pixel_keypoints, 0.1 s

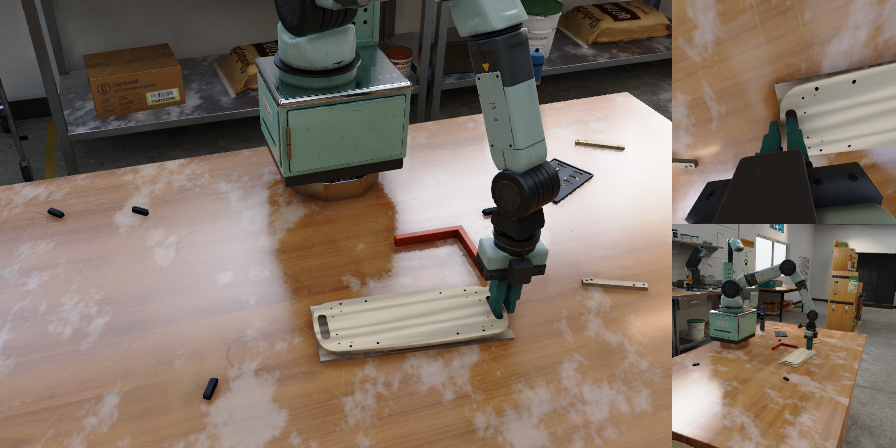R 269 128 1105, 0 81 59, -99 9 -13, 13. Camera 1541, 0 -81 -59

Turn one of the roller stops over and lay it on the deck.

R676528499674614499654617499
